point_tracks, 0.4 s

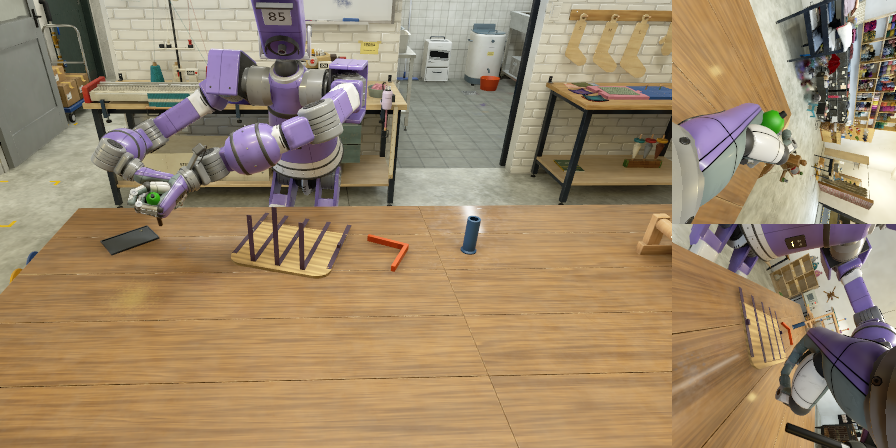R -447 -37 1294, 35 94 6, 89 -35 29, 0, tips 17 39 106, 19 51 108, 7 45 63, -10 42 56. L -481 -59 1061, -95 -2 -30, -8 -95 32, 0, tips 35 -65 102, 20 -39 66, 6 -38 66, -10 -36 60. Base. Camera 1547, 2 -86 -50
0: (157.9, 168.8, 1.286)
1: (170.3, 210.8, 1.291)
2: (177.4, 208.3, 1.297)
3: (0.017, 0.039, 0.106)
4: (0.019, 0.051, 0.108)
5: (0.007, 0.045, 0.063)
6: (-0.010, 0.042, 0.056)
10: (179.5, 199.2, 1.097)
11: (124.2, 193.1, 1.064)
12: (123.6, 201.2, 1.058)
13: (0.035, -0.065, 0.102)
14: (0.020, -0.039, 0.066)
15: (0.006, -0.038, 0.066)
16: (-0.010, -0.036, 0.060)
base: (0.000, 0.000, 0.000)

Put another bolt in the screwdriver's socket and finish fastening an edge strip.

0: (150.2, 168.8, 1.279)
1: (168.4, 209.3, 1.290)
2: (175.1, 206.0, 1.296)
3: (0.018, 0.042, 0.104)
4: (0.020, 0.047, 0.105)
6: (-0.010, 0.042, 0.057)
10: (179.5, 198.8, 1.097)
11: (124.2, 192.9, 1.064)
12: (123.6, 201.0, 1.058)
13: (0.034, -0.066, 0.102)
14: (0.021, -0.047, 0.058)
15: (0.005, -0.045, 0.059)
16: (-0.010, -0.045, 0.053)
